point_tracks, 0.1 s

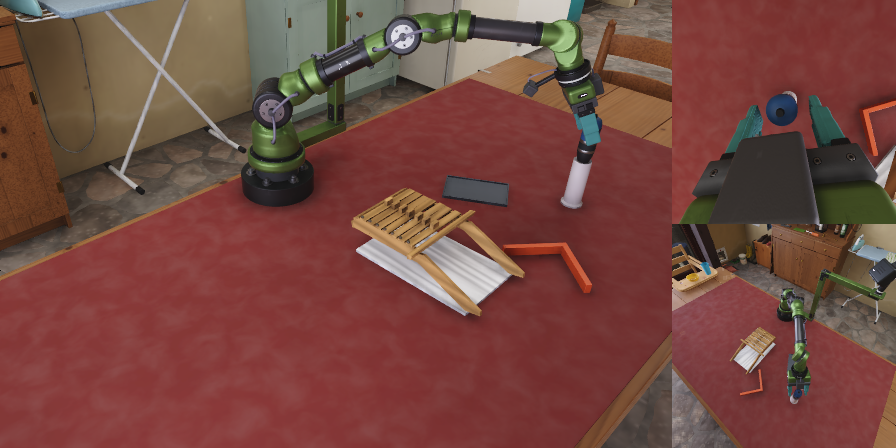R 536 -199 1300, 42 76 50, -8 58 -81, 64. Camera 771, 1 -82 -58
0: (574.3, 79.7, 1.240)
1: (582.1, 120.5, 1.334)
2: (592.3, 138.4, 1.265)

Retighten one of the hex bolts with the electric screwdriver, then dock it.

0: (576.4, 87.9, 1.249)
1: (584.1, 127.8, 1.343)
2: (594.2, 145.9, 1.274)
